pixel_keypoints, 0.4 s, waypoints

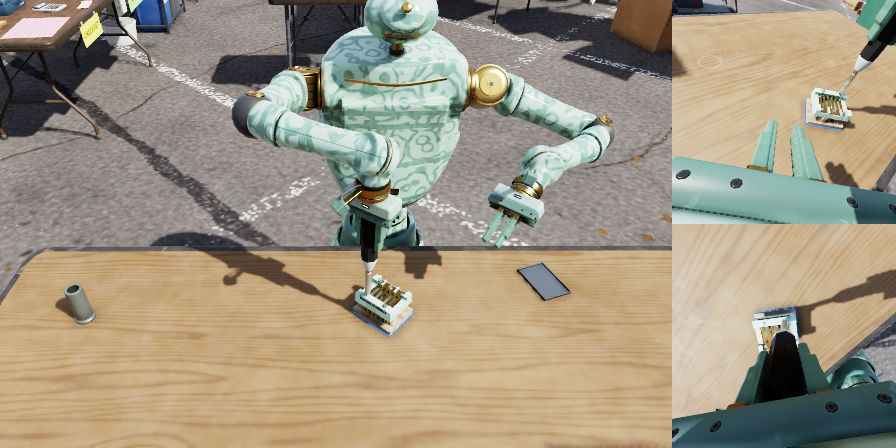R 70 35 1067, 0 77 64, -81 -37 45, 33. L 348 35 1139, -58 80 -13, -72 -44 53, 18. Base. Camera 1695, 0 -78 -63

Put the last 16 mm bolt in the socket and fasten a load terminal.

R535459506536531512528525498 L683458500
